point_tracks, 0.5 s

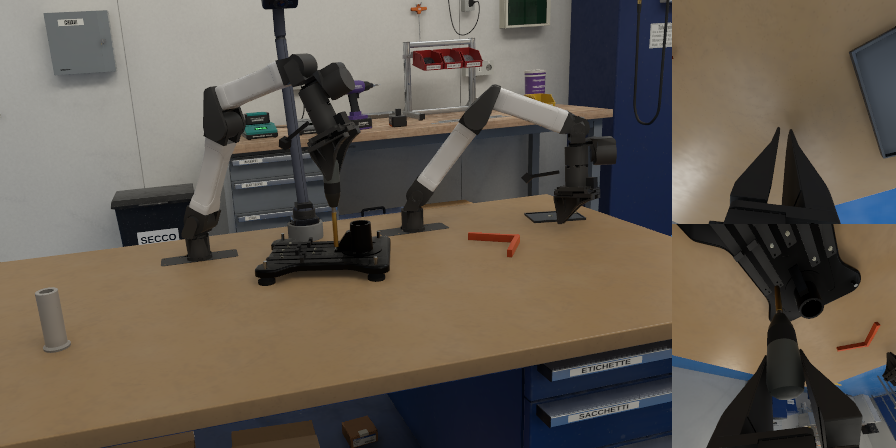R -11 -114 1425, 43 90 6, 42 -26 87, 37. L 603 -12 1674, 6 99 13, 67 -14 73, 11. Camera 1251, -6 -96 -26
0: (307.5, 125.3, 1.418)
1: (324.8, 175.5, 1.400)
2: (335.5, 170.8, 1.450)
10: (559.1, 173.7, 1.658)
11: (562.2, 217.8, 1.685)
12: (557.5, 219.3, 1.662)

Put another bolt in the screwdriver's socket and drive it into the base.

0: (307.4, 125.2, 1.418)
1: (325.7, 175.1, 1.404)
2: (334.6, 171.2, 1.445)
10: (554.7, 167.5, 1.741)
11: (557.0, 208.5, 1.778)
12: (552.0, 210.7, 1.757)
